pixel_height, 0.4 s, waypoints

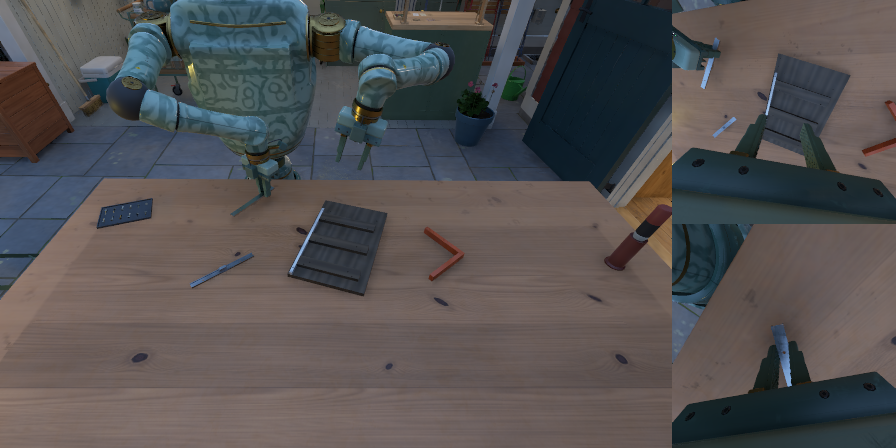R -221 652 828, 0 100 0, 81 0 -59, 14. L 40 457 708, -23 97 0, 94 23 -25, 48. Base. Camera 690, 1 69 72, 100 -1 0

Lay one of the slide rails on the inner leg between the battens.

R259182084503525484486 L319167212505491558489 B500500500
